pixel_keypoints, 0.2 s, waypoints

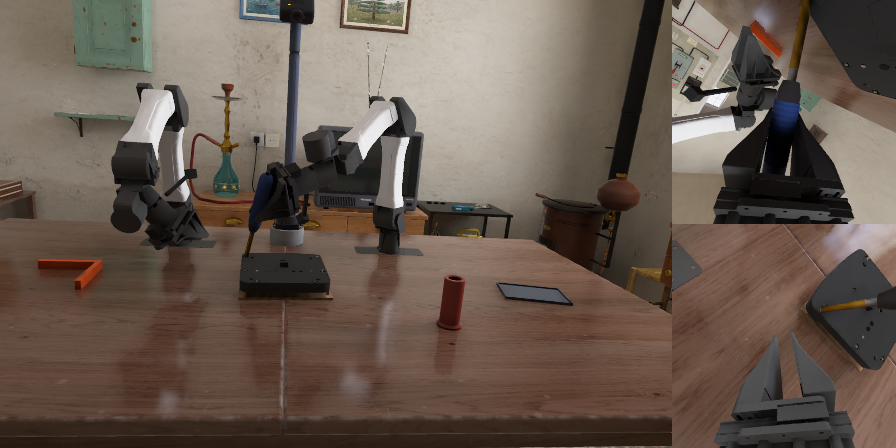R -316 24 1102, 49 68 54, 84 -21 -50, 18. L -177 -20 1045, -87 37 -31, 48 61 -63, 30. Camera 386, 7 -97 -23

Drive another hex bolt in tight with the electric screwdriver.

R331460500360516500372511500 L468457500424493503417477497
